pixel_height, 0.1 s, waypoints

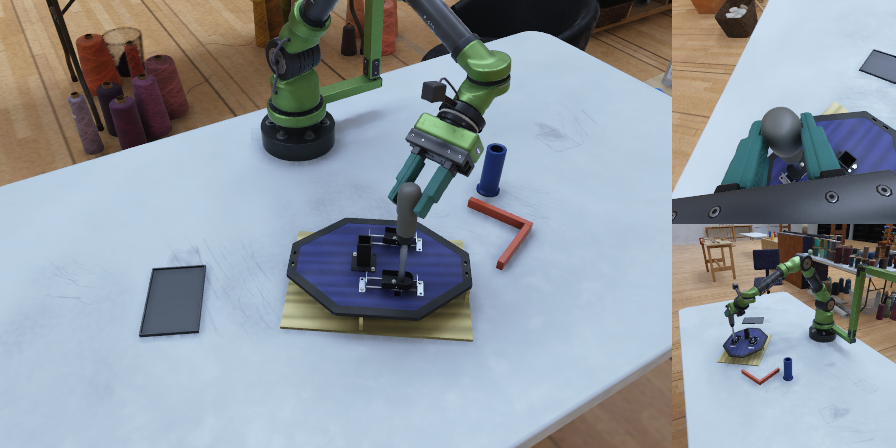R 100 535 620, -53 58 -62, -75 0 66, 34. Camera 768, -1 68 73, 100 1 0

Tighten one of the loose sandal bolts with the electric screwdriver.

R407199234500500501466
